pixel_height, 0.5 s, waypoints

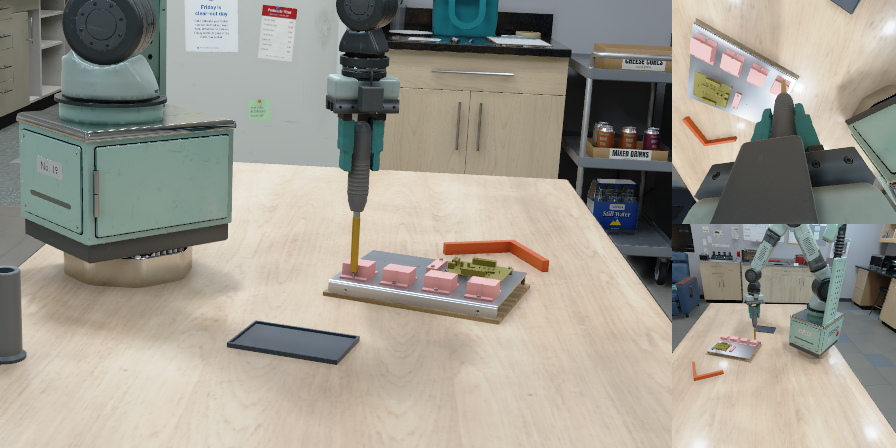R 47 301 1582, 0 100 1, -96 0 -28, 31. Camera 502, 1 24 97, 100 -4 0

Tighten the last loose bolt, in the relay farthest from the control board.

R357158205500500500469
